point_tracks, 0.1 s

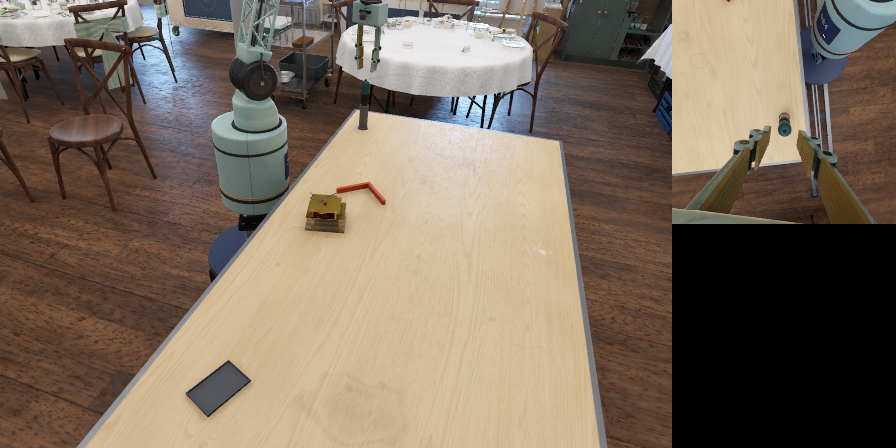R 131 -675 1889, -2 81 59, -83 -34 43, 52. Base. Camera 867, 2 -80 -59
0: (367.9, 33.2, 1.818)
1: (373.4, 64.8, 1.873)
2: (358.6, 61.6, 1.905)
base: (0.000, 0.000, 0.000)

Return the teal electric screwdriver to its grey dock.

done
